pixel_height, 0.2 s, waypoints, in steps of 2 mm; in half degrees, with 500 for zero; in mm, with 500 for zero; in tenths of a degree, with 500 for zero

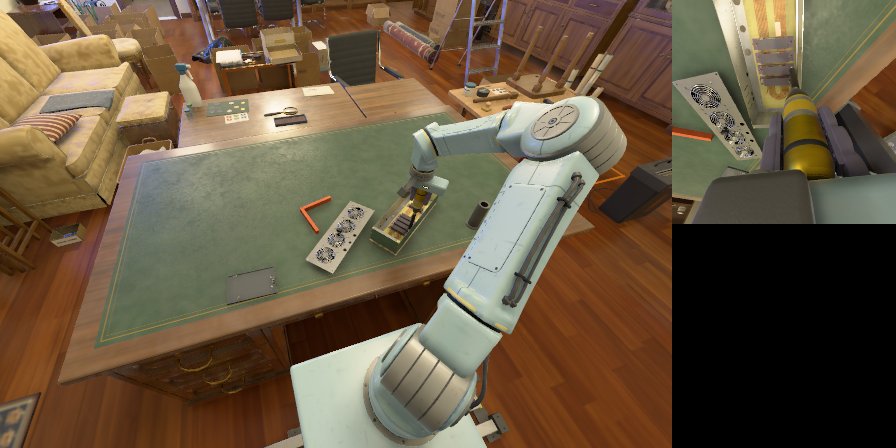R 244 591 610, 0 100 0, 87 0 -49, 32. Base. Camera 1526, 0 76 65, 100 0 0

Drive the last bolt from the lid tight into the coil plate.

R413196468500500500468 B500500500
